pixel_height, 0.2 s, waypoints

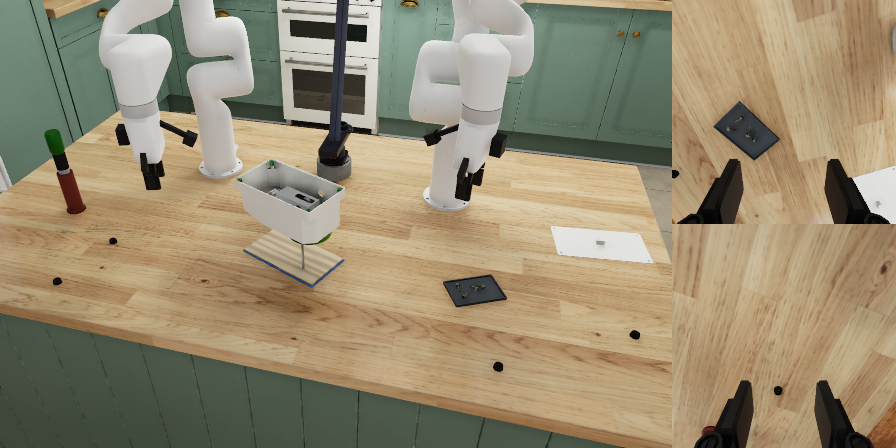R -408 626 1080, 0 100 0, 11 0 -99, 48. L 278 603 999, 0 100 0, 51 0 86, 63. Camera 815, 0 58 82, 100 0 0

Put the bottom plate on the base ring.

R138186157500530500493 L491186196500469500496
